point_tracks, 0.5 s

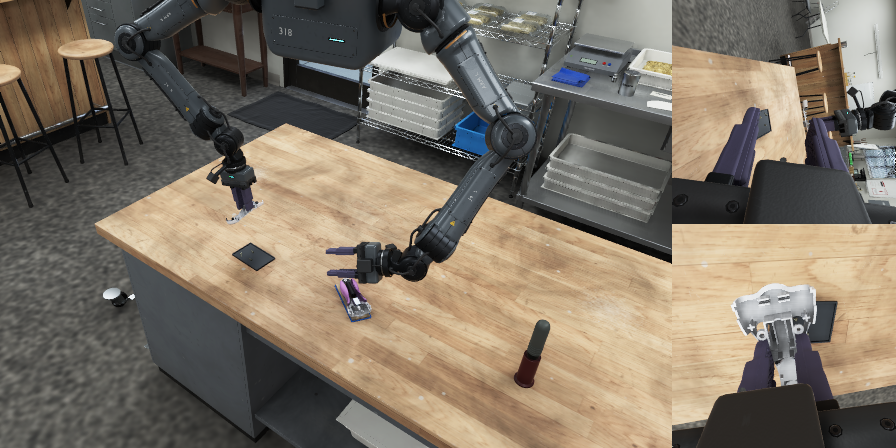R -278 -58 1634, 13 86 50, 88 13 -46, 23. L -9 95 1345, -94 1 34, -6 -99 -13, 44. Base. Camera 1077, 2 -81 -59
0: (235.1, 168.3, 1.574)
1: (238.4, 203.2, 1.644)
2: (249.6, 204.8, 1.624)
10: (377.7, 261.7, 1.304)
11: (330.8, 248.4, 1.341)
12: (332.2, 273.4, 1.349)
base: (0.000, 0.000, 0.000)

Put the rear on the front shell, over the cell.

0: (241.3, 178.5, 1.505)
1: (255.0, 216.5, 1.556)
2: (264.8, 214.4, 1.534)
10: (398.3, 275.7, 1.270)
11: (354.4, 247.8, 1.293)
12: (350.7, 269.5, 1.325)
